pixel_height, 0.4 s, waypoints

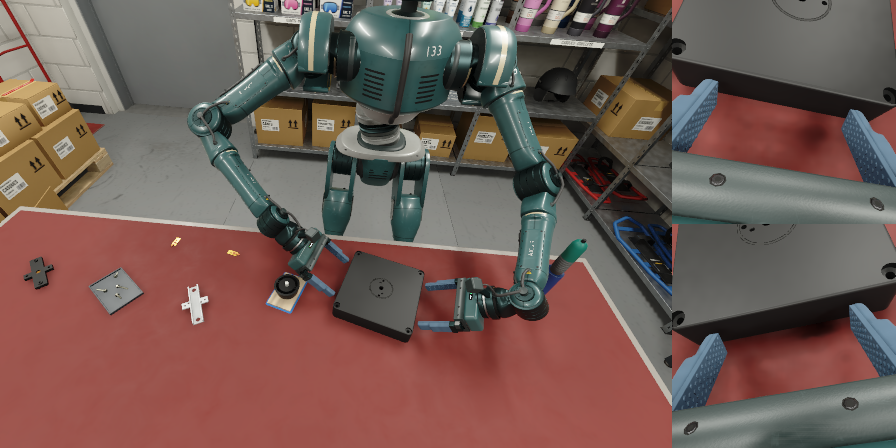R 35 645 459, 75 60 -27, -34 0 -94, 100. L 253 645 378, -75 60 28, 35 0 94, 100. Base. Camera 677, 4 71 70, 100 -5 0

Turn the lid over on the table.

R338275030500500500500 L423304029500500500500 B500500500
